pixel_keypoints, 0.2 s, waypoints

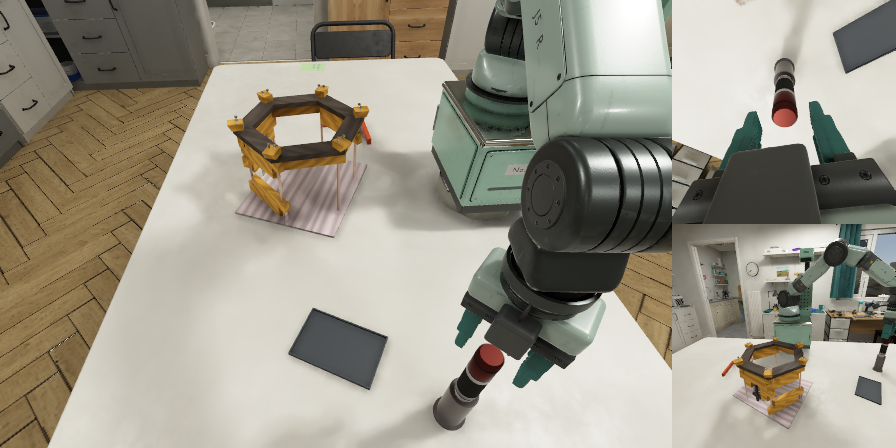R 172 139 378, 2 70 71, -75 -46 47, 56. Camera 584, -1 -70 -72

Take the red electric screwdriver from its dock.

R672651643668755618610694608
